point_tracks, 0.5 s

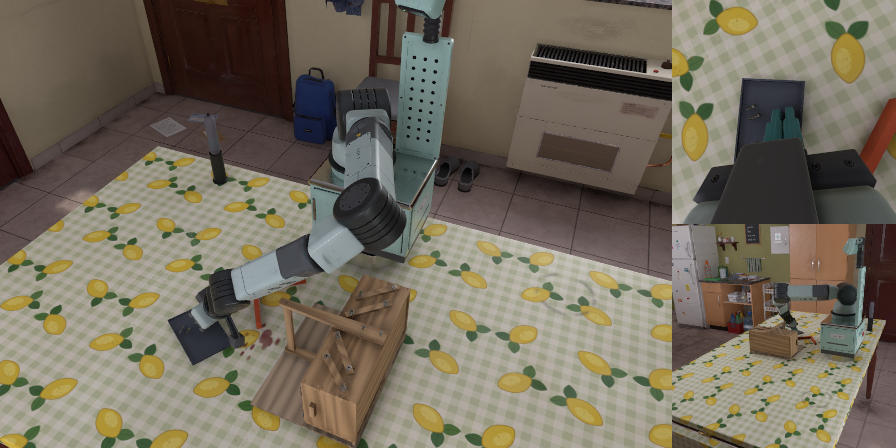R -299 218 1230, -41 39 83, 67 -48 56, 6. Camera 1735, -2 -76 -64
0: (216.5, 304.1, 1.131)
1: (200.0, 321.2, 1.223)
2: (209.2, 314.6, 1.238)

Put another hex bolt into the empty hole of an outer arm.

0: (216.1, 299.2, 1.109)
1: (203.2, 317.4, 1.204)
2: (210.1, 311.9, 1.214)
